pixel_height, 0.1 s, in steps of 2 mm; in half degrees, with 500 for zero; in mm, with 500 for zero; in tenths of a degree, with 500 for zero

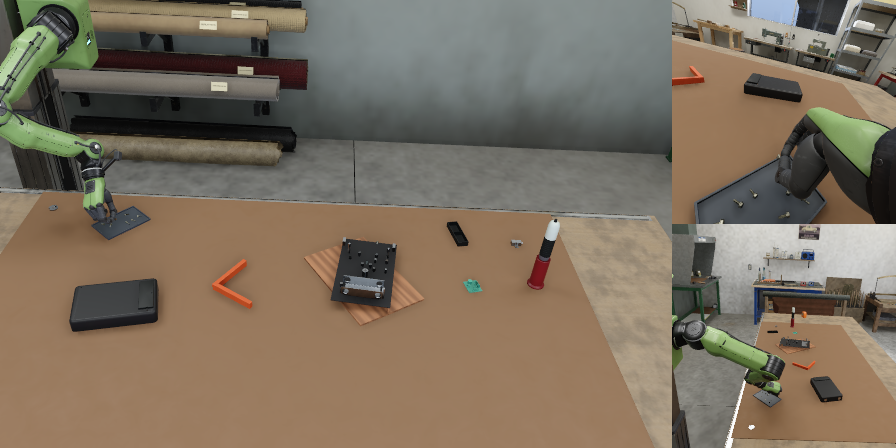R -620 1154 1503, 37 92 -10, -8 -8 -99, 0, tips 18 38 106, 19 51 108, 7 45 63, -10 43 56. Base. Camera 1953, 3 60 80, 100 -4 0

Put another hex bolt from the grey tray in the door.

R111217406t500506497i501494497m500500501r500500500 B500500500
